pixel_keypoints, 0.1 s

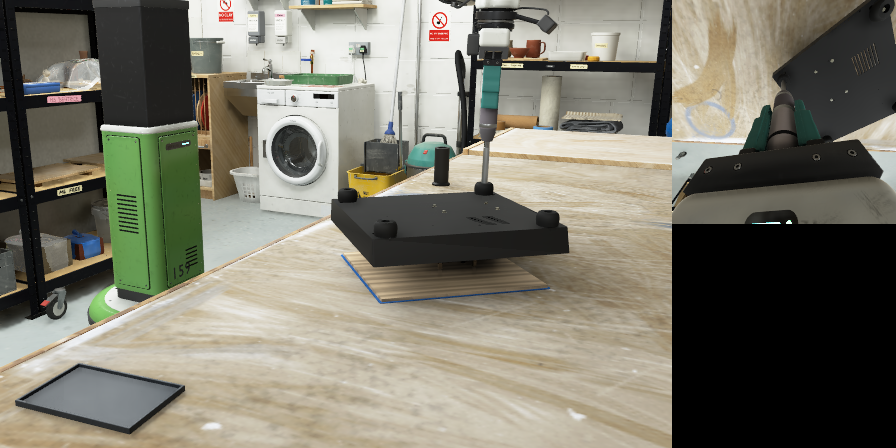R 273 -219 1235, -2 97 26, -21 25 -95, 31. Base. Camera 375, 0 -97 -26

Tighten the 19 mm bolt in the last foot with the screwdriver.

R656215501651318490651320514
